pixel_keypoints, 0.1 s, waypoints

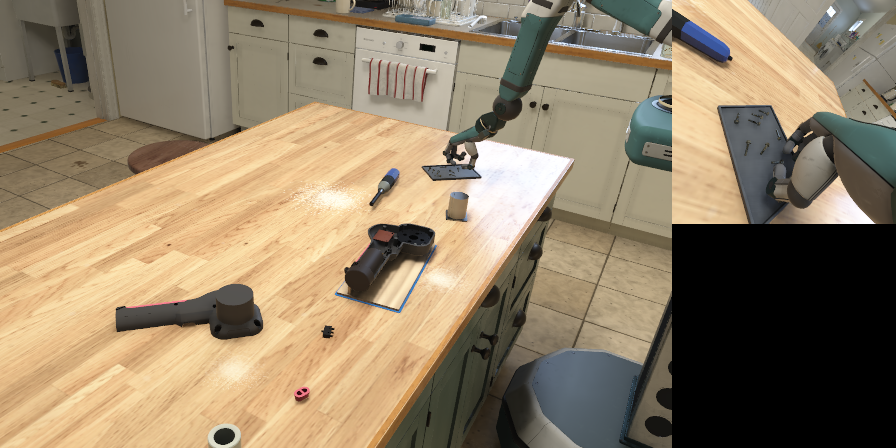R 359 -163 1693, -3 89 46, -70 -34 63, 10, tips 17 29 107, 18 65 108, 6 43 75. Base. Camera 653, 4 -88 -47

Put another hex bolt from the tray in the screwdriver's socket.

R625362502626424500615419503t500499500i500500500m500501500 B500500501
